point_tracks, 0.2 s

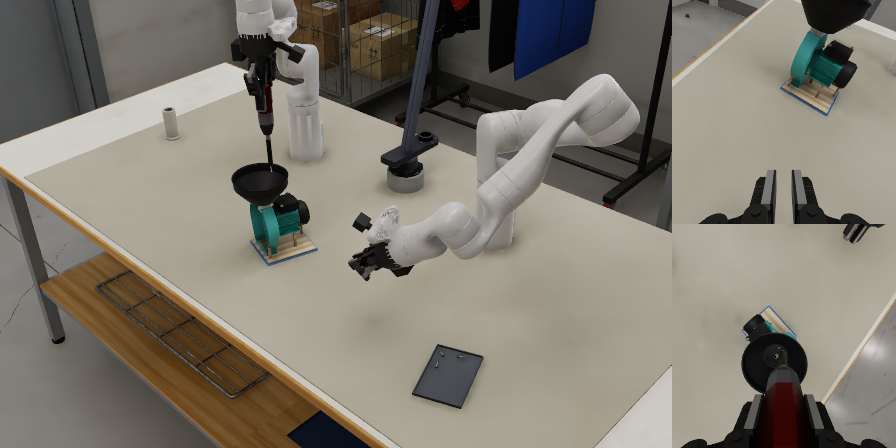R -152 -267 1680, 5 84 54, -27 53 -80, 30. L 50 74 1650, -54 20 82, 53 -68 51, 12. Camera 1095, -4 -84 -54
0: (256.8, 40.8, 1.616)
1: (266.7, 91.1, 1.700)
2: (258.6, 100.8, 1.660)
10: (394.2, 248.7, 1.551)
11: (363.2, 253.6, 1.658)
12: (355.3, 264.4, 1.641)

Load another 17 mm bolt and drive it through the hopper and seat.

0: (253.8, 50.3, 1.638)
1: (262.7, 100.5, 1.719)
2: (256.4, 108.1, 1.687)
10: (410.6, 251.9, 1.534)
11: (380.3, 267.1, 1.637)
12: (375.2, 279.1, 1.619)
